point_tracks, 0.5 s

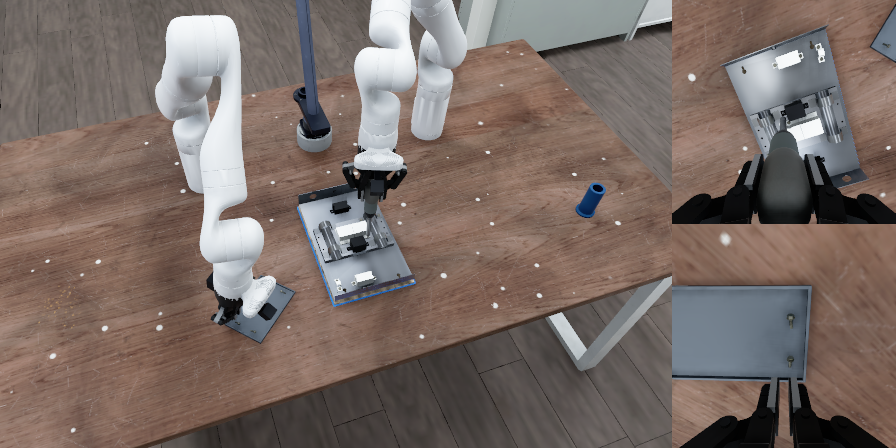R -220 185 1180, -15 51 85, -48 71 -51, 8. L 78 -70 1176, -2 63 78, -100 -3 0, 34. Camera 1096, 1 -62 -78
0: (232.3, 285.8, 1.078)
1: (236.6, 303.9, 1.187)
2: (229.2, 314.0, 1.173)
10: (375.6, 149.6, 1.083)
11: (358.6, 190.1, 1.176)
12: (383.8, 190.8, 1.177)

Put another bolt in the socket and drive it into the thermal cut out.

0: (234.4, 287.1, 1.081)
1: (236.4, 305.8, 1.188)
2: (228.3, 315.9, 1.173)
10: (375.6, 149.2, 1.083)
11: (366.4, 190.0, 1.176)
12: (375.8, 190.3, 1.176)
